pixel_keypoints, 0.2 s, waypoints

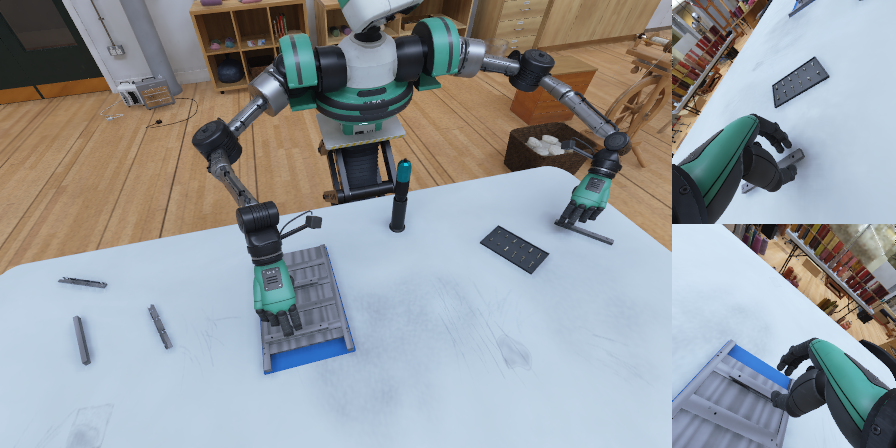R -92 191 658, 8 70 71, 23 68 -70, 31, tips 15 24 124, 24 70 125, 6 70 125, -10 40 66, -21 39 60. L 663 -15 908, 5 70 71, 62 -58 53, 25, tips 15 -27 124, 24 -67 125, 6 -67 125, -10 -40 66, -21 -39 60. Base. Camera 694, -5 -70 -71

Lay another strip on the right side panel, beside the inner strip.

R443586500454622497457650503t500500500i500500500m500500500r500500500l500500499 L748444503730485505725500500t500500500i500500500m500500500r499500500l500500500 B500500500
